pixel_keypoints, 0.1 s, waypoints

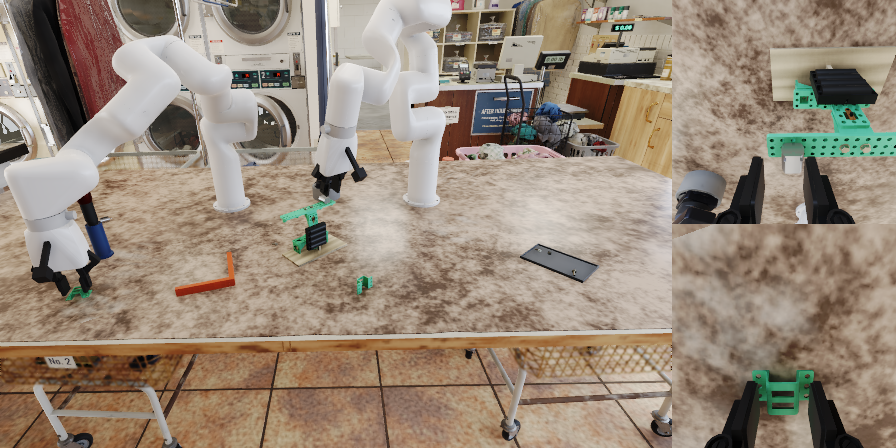R -601 134 864, 3 89 45, -97 13 -20, 36. L -13 -104 991, -14 77 62, -78 30 -55, 29. Camera 525, -3 -89 -45

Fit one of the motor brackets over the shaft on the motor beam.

R220518499252585499225590499 L515369483500436484514429484
